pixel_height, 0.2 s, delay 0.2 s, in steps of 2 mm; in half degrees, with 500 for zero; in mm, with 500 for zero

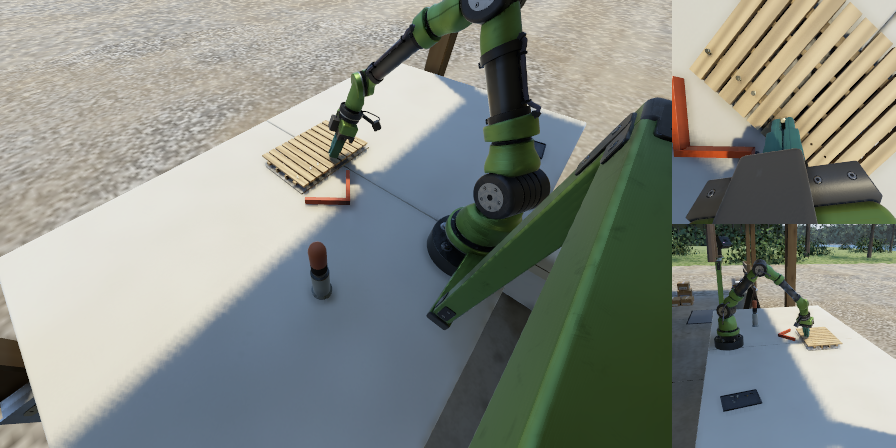R -7 491 652, -35 94 -4, -15 -1 99, 6. Camera 1297, 0 80 59, 100 0 0

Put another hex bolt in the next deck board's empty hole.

R333151403500500500515
